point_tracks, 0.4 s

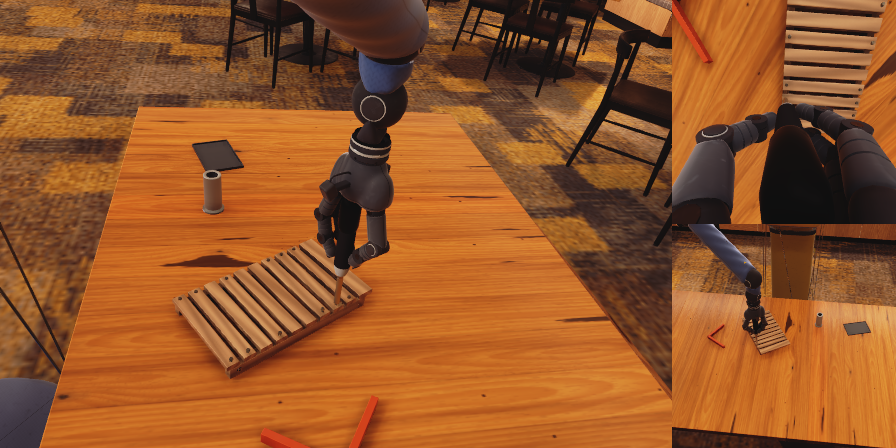R 21 45 887, -15 82 56, -64 -51 57, 15, tips 0 -18 174, 15 24 178, -15 14 176. Base. Camera 708, 10 -81 -58
0: (360.2, 188.3, 0.820)
1: (354.5, 256.1, 0.877)
2: (340.6, 244.7, 0.897)
3: (0.000, -0.018, 0.174)
4: (0.015, 0.024, 0.178)
5: (-0.015, 0.014, 0.176)
base: (0.000, 0.000, 0.000)

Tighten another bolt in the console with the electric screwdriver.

0: (358.3, 195.5, 0.827)
1: (349.7, 259.9, 0.889)
2: (341.7, 253.3, 0.900)
3: (0.000, -0.001, 0.167)
4: (0.015, 0.005, 0.171)
5: (-0.015, 0.005, 0.171)
base: (0.000, 0.000, 0.001)
